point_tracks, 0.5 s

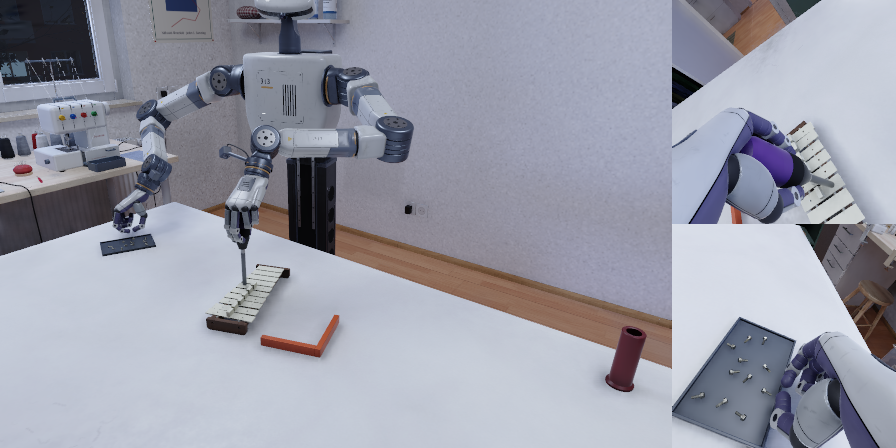R -635 30 1494, 13 99 9, -90 15 -42, 0, tips 17 37 106, 19 57 108, 7 43 74, -10 41 66, -21 39 60. L -219 24 1121, 0 93 37, 36 -35 87, 27, tips 15 -22 124, 24 -65 125, 5 -63 125, -10 -43 56, -22 -41 51. Base. Camera 617, 1 -93 -38
0: (124.5, 194.5, 1.483)
1: (134.4, 232.3, 1.498)
2: (127.5, 233.3, 1.490)
3: (0.017, 0.037, 0.106)
4: (0.019, 0.057, 0.108)
5: (0.007, 0.043, 0.074)
6: (-0.010, 0.041, 0.066)
7: (-0.021, 0.039, 0.060)
10: (237.4, 184.2, 1.076)
11: (246.3, 229.9, 1.141)
12: (235.7, 237.2, 1.101)
13: (0.015, -0.022, 0.124)
14: (0.024, -0.065, 0.125)
15: (0.005, -0.063, 0.125)
16: (-0.010, -0.043, 0.056)
17: (-0.022, -0.041, 0.051)
base: (0.000, 0.000, 0.000)

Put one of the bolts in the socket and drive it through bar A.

0: (124.4, 194.6, 1.482)
1: (134.3, 232.4, 1.498)
2: (127.4, 233.4, 1.489)
4: (0.018, 0.057, 0.108)
6: (-0.010, 0.040, 0.066)
10: (237.7, 186.1, 1.078)
11: (245.0, 232.6, 1.137)
12: (237.8, 237.7, 1.109)
13: (0.020, -0.055, 0.112)
14: (0.021, -0.047, 0.118)
15: (0.005, -0.049, 0.119)
17: (-0.021, -0.041, 0.051)
